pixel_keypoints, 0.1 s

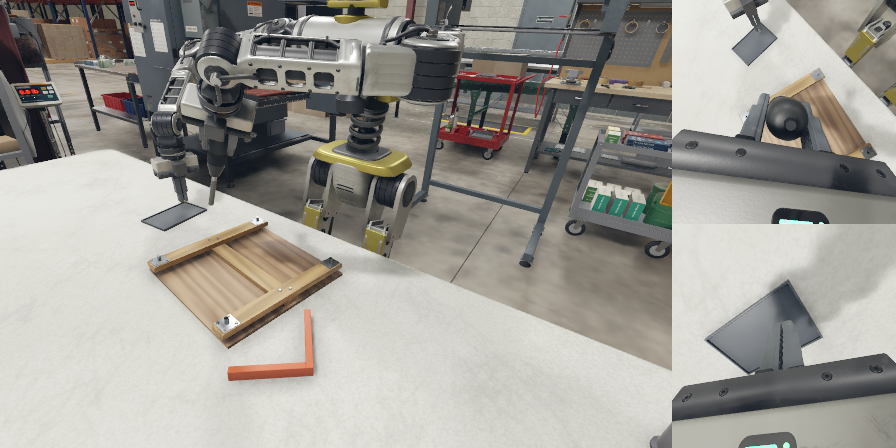R -446 -78 1014, -1 88 47, 76 -30 58, 2. L -224 -150 666, -31 38 87, 95 20 25, 36. Base. Camera 481, 4 -87 -48

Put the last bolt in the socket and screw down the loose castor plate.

R337394474346457471351455466 L384317499394385497371376501 B500500500
